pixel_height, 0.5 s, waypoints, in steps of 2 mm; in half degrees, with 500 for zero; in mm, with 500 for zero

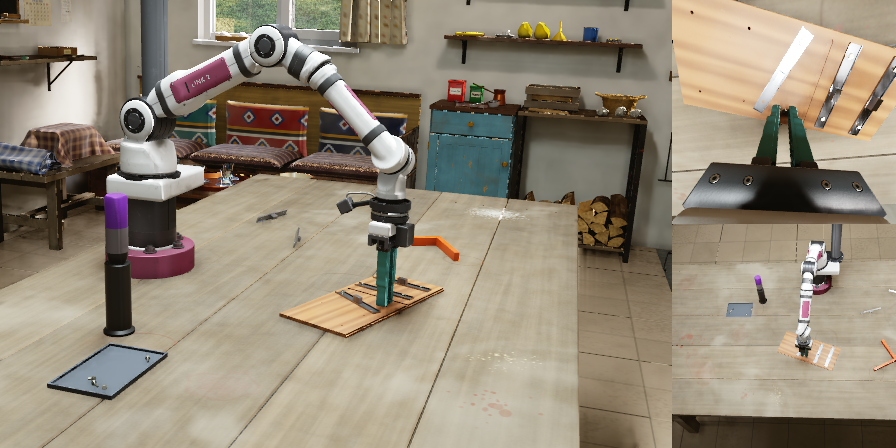R 104 457 1299, 0 100 -1, 48 1 88, 12. Camera 1242, 1 25 97, 100 -4 0

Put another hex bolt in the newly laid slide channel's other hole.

R384296392501622500500
